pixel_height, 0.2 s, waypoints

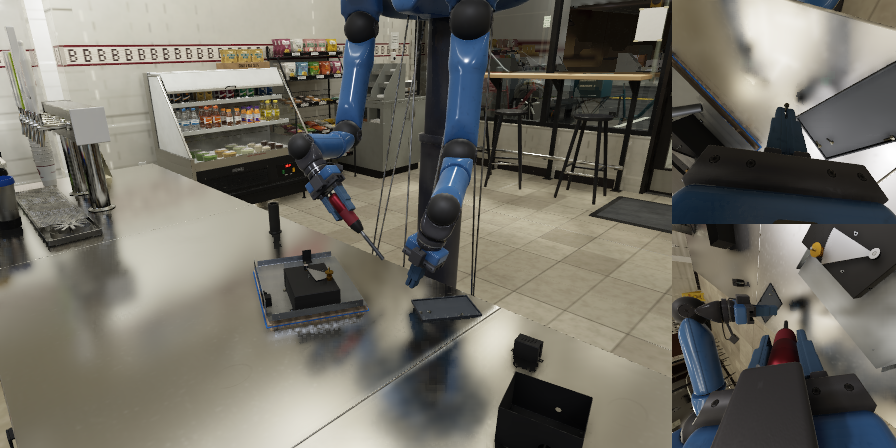R 11 391 1149, 51 70 -50, -70 68 24, 36. L 182 546 1036, -25 94 23, 70 34 -63, 2. Base. Camera 597, -1 35 94, 100 3 0

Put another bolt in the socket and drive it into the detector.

R343211205500500500464 L409278053511470495498 B500500500
